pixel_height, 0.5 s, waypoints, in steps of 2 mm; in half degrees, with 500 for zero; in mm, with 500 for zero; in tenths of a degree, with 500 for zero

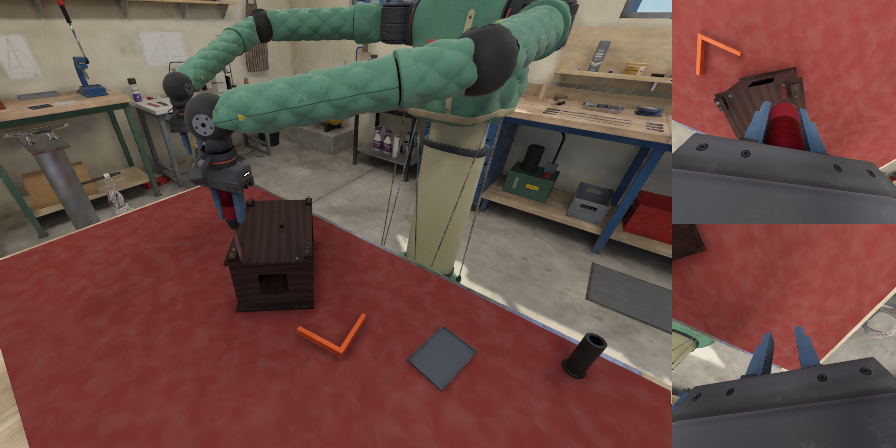R -492 393 1028, 0 100 0, -100 0 -8, 30. L -227 363 569, 1 100 0, -94 1 35, 37. Base. Camera 1434, 1 56 83, 100 -1 0

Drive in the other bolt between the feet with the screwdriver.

R194150521500500500500 L232214535500500501463 B500500500
